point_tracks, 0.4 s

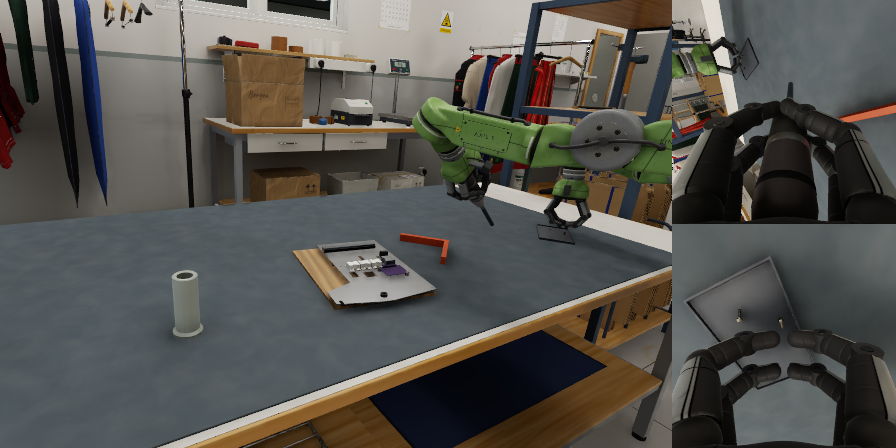R 699 11 1285, -4 97 24, 73 19 -66, 6, tips 18 -11 130, 18 11 131, -18 10 130, -18 -11 131. L 341 -83 1031, 54 52 67, -61 78 -11, 0, tips 22 3 141, 18 -9 143, -18 -8 143, -18 18 146. Base. Camera 404, 6 -95 -31
0: (570.5, 187.6, 1.256)
1: (559.3, 225.7, 1.294)
2: (568.4, 227.3, 1.277)
3: (0.018, -0.011, 0.130)
4: (0.018, 0.011, 0.131)
5: (-0.018, 0.010, 0.130)
6: (-0.018, -0.011, 0.131)
10: (457.0, 159.1, 0.951)
11: (471.5, 192.4, 1.030)
12: (476.2, 186.1, 1.033)
13: (0.022, 0.003, 0.141)
14: (0.018, -0.009, 0.143)
15: (-0.018, -0.008, 0.143)
16: (-0.018, 0.018, 0.146)
base: (0.000, 0.000, 0.000)

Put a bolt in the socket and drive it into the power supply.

0: (569.5, 193.4, 1.261)
1: (558.3, 231.2, 1.298)
2: (567.5, 232.9, 1.281)
4: (0.018, 0.011, 0.130)
6: (-0.018, -0.011, 0.130)
10: (457.0, 158.6, 0.951)
11: (471.6, 192.0, 1.030)
12: (476.3, 185.7, 1.032)
13: (0.018, -0.003, 0.137)
14: (0.018, 0.012, 0.131)
15: (-0.018, 0.012, 0.131)
16: (-0.018, -0.011, 0.131)
